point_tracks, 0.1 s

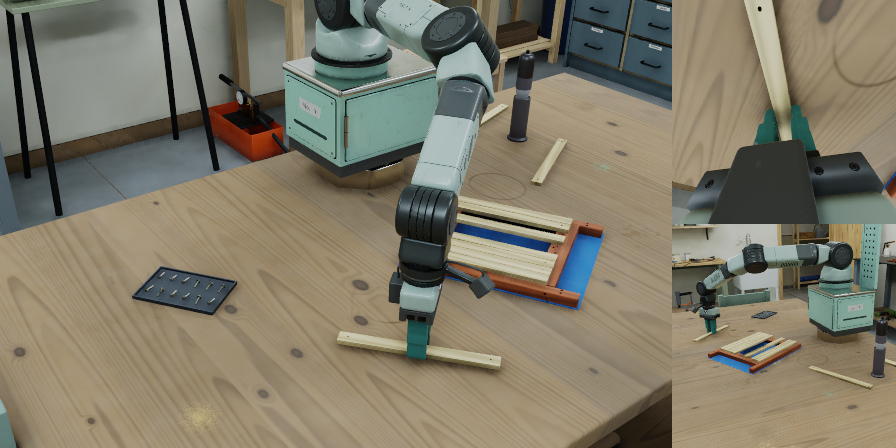R 124 180 1202, 0 87 50, 25 -48 84, 21. Camera 778, 0 -87 -50
0: (421.8, 276.5, 1.142)
1: (415.1, 351.4, 1.185)
2: (419.6, 334.9, 1.219)

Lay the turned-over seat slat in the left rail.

0: (422.8, 269.8, 1.139)
1: (417.5, 341.1, 1.190)
2: (419.1, 332.7, 1.208)
